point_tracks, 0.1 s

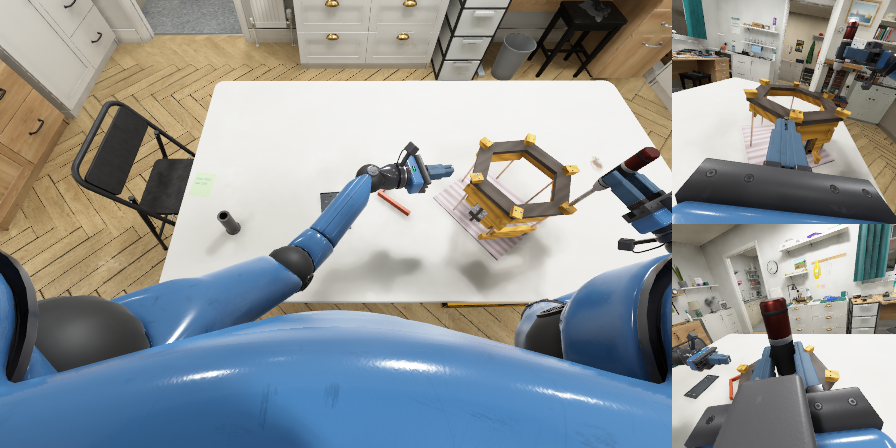R 616 -104 588, -40 -83 39, 92 -36 18, 29. L 306 -146 747, 98 -12 17, 18 88 -43, 2. Base. Head 0 64. Camera 825, 0 -44 -90
0: (667.7, 220.3, 0.541)
1: (610.3, 178.7, 0.584)
2: (626.9, 171.2, 0.593)
10: (405.4, 174.1, 0.727)
11: (447.6, 173.3, 0.742)
12: (444.7, 167.0, 0.751)
base: (0.000, 0.000, 0.000)
head: (0.001, 1.119)

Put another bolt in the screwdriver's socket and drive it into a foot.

0: (674.5, 217.8, 0.529)
1: (620.6, 173.2, 0.575)
2: (627.4, 170.1, 0.578)
10: (405.3, 174.3, 0.726)
11: (447.3, 173.1, 0.741)
12: (444.7, 167.3, 0.750)
head: (0.004, 1.119)
